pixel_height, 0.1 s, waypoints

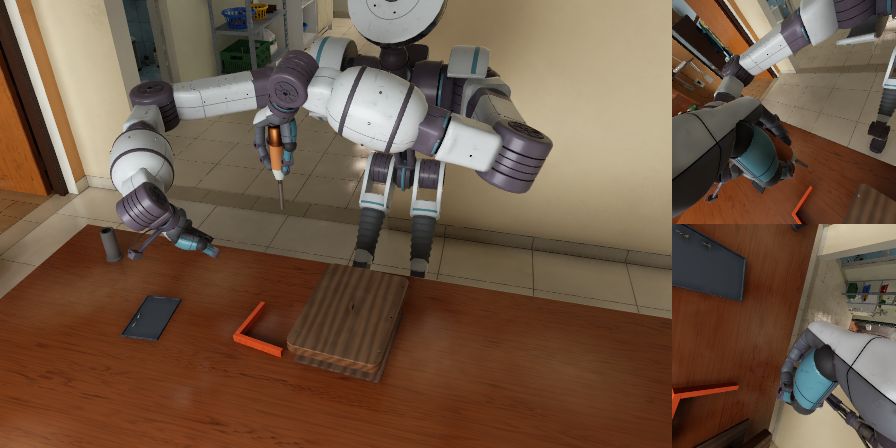R -304 808 1067, 77 64 5, -39 40 83, 0, tips 24 50 133, 28 66 135, 9 55 83. L -139 575 1098, 2 100 -5, 64 -5 -77, 25, tips 21 -34 152, 33 -79 154, 8 -79 154. Base. Camera 971, -1 56 83, 100 2 0

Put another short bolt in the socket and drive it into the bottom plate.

R233244185520513480500t501503498i501497498m500500500 L278162397500500500485t501474492i499512496m501510496 B500500500
